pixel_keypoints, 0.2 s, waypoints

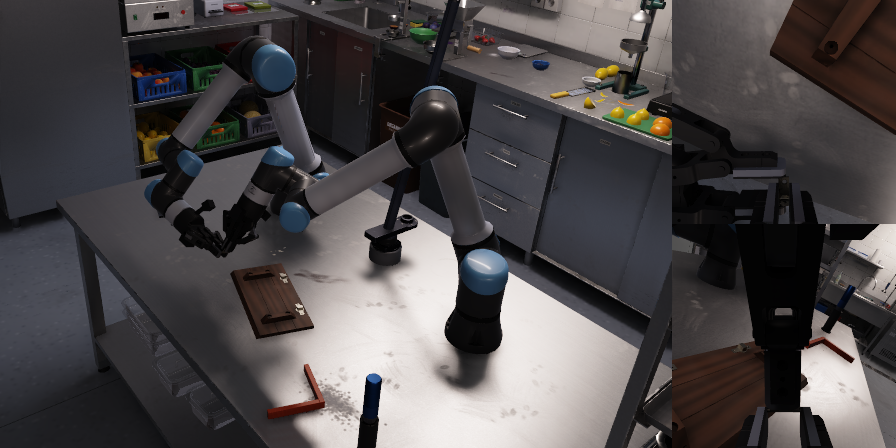R -328 71 1869, 71 59 -40, -48 -1 -87, 22. L -290 53 1850, -51 82 28, 71 58 -41, 7. Camera 1892, 5 -87 -50

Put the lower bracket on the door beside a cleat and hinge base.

R355499500388537503374537497 L414474500396531501392524499
